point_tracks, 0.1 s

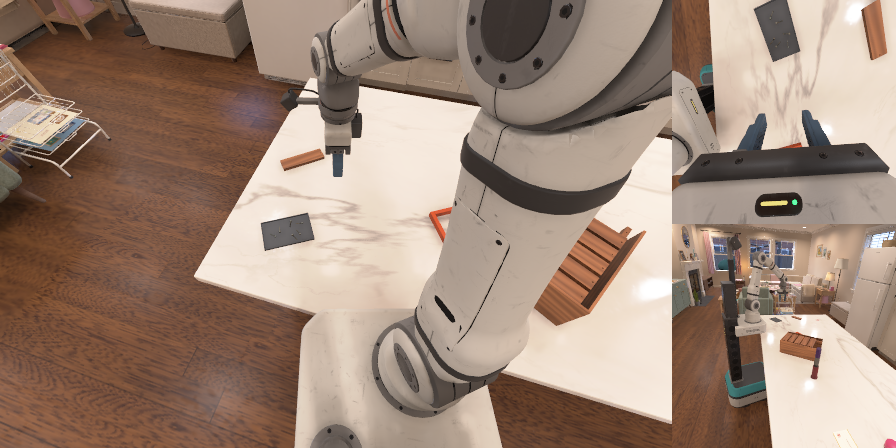R 4 -136 636, 0 53 85, 0 -85 53, 50. Base. Head 0 58. Camera 760, 0 -53 -85
0: (336.9, 113.4, 0.534)
1: (336.8, 172.4, 0.617)
2: (336.7, 149.0, 0.654)
base: (0.000, 0.000, 0.000)
head: (0.000, 1.010)

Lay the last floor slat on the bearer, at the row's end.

0: (334.4, 114.7, 0.529)
1: (335.2, 173.9, 0.612)
2: (334.8, 150.2, 0.649)
base: (0.005, -0.001, -0.085)
